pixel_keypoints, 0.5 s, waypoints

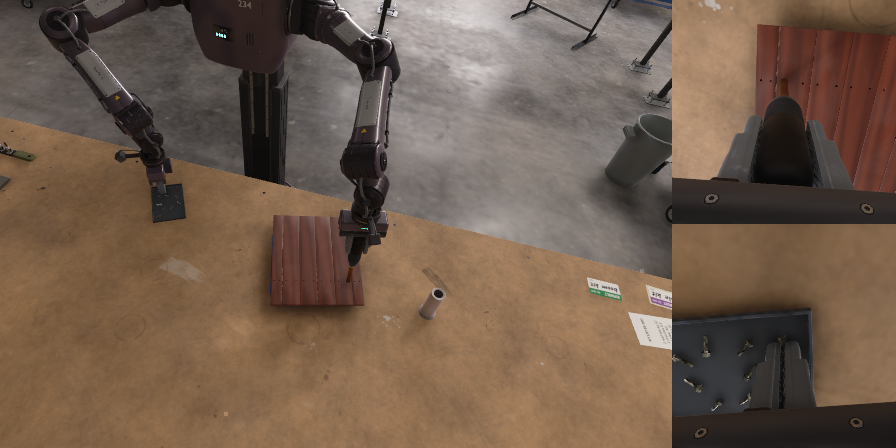R -557 -113 1332, -12 63 77, -30 -76 57, 2. L 53 61 1054, -12 65 75, -99 -3 -13, 33. Base. Camera 1038, 12 -63 -77

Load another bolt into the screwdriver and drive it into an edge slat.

R318402495327447497326443493 L528490501516535503524536499 B500500500
